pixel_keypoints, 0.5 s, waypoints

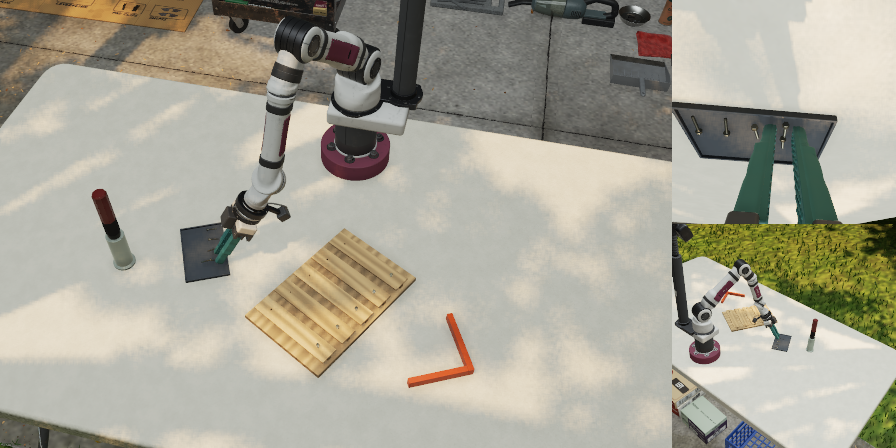R -252 65 1520, -49 63 60, 22 76 -62, 14. Camera 1241, 1 -63 -77

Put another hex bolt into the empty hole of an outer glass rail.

R407492502384539499385549504
